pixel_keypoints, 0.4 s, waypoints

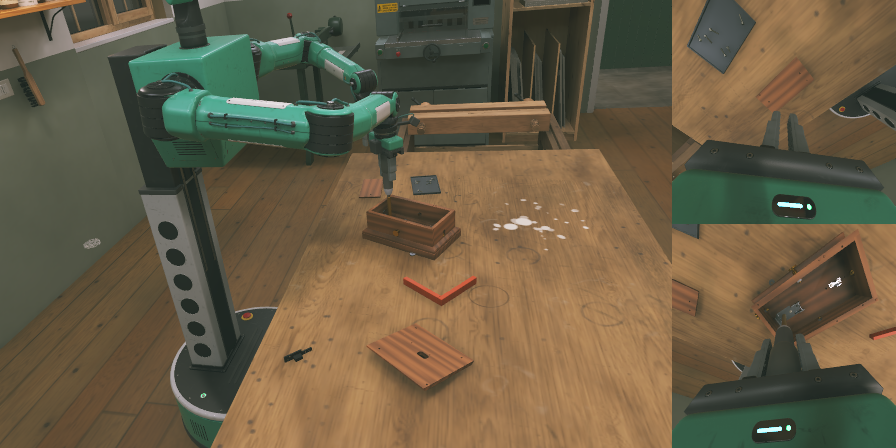R 152 -146 1512, 11 87 48, 47 38 -80, 35. L 112 -287 1795, 10 87 47, -88 30 -37, 12. Base. Camera 801, -10 -87 -48

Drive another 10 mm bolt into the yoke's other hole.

R548368502548425492553428511 L528326500 B500500500
